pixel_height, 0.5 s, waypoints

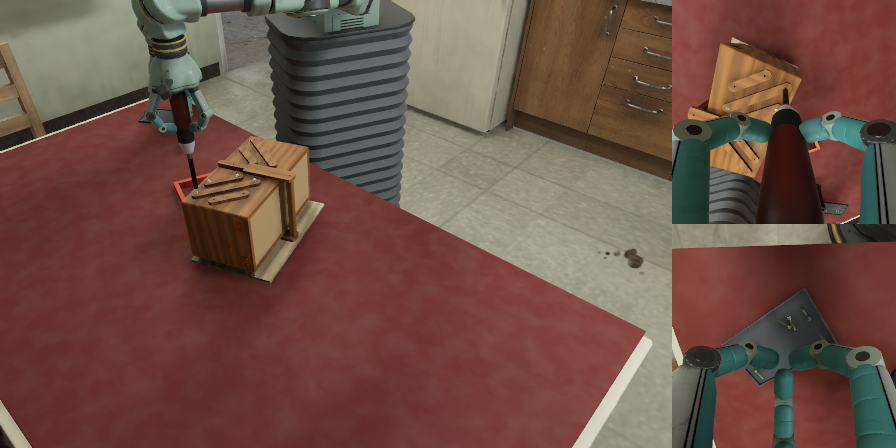R -555 761 1678, -3 99 10, 28 10 -96, 12, tips 0 -14 133, 12 7 133, -12 7 133. L -298 505 964, 1 100 -1, -85 0 -53, 26, tips 0 23 132, 18 -9 132, -18 -8 132. Base. Camera 835, 0 61 79, 100 1 0

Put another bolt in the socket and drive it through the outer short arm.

R168095074500500500501t500500500i500500500m500500500 L185129327500500500485t500484490i482512484m517511487 B500500500
